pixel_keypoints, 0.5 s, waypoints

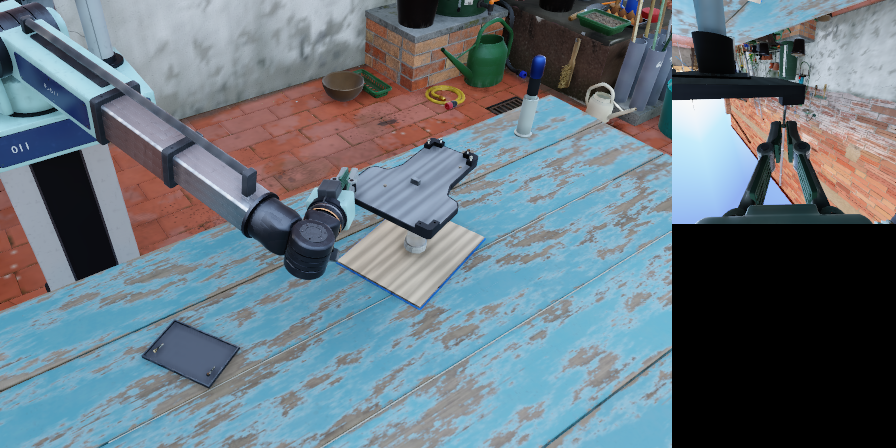R 23 -87 1090, 28 -56 78, -96 -10 27, 6. Base. Camera 878, 0 -76 -65

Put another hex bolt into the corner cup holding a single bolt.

R492484502516432503507432501 B500500500
